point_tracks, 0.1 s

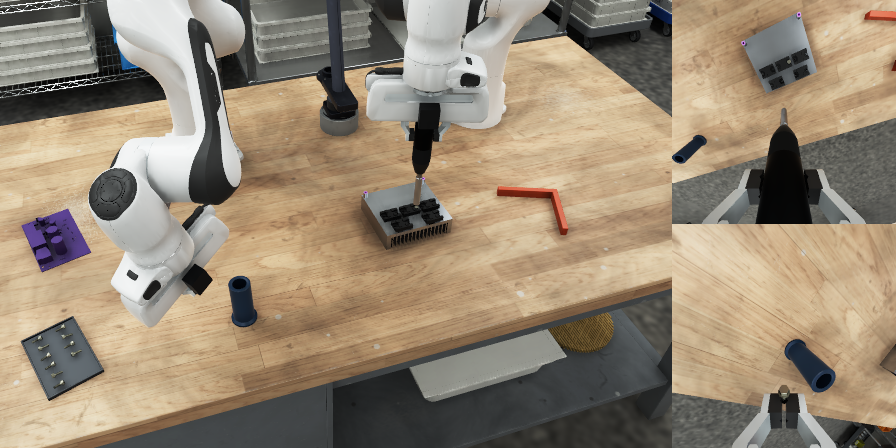R -237 102 1045, 19 51 84, 57 -75 33, 3. L 152 -156 1081, 1 73 68, 100 2 -3, 33. Camera 917, 0 -74 -68
0: (163.3, 250.0, 0.945)
1: (188.9, 289.5, 1.042)
2: (197.8, 278.7, 1.049)
10: (429.6, 70.6, 0.999)
11: (438.3, 133.0, 1.080)
12: (407.4, 132.4, 1.082)

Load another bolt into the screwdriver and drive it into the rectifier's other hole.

0: (189.7, 243.6, 0.946)
1: (216.7, 276.6, 1.049)
2: (227.8, 266.5, 1.052)
10: (429.1, 72.6, 0.974)
11: (428.0, 136.3, 1.055)
12: (416.1, 136.1, 1.056)
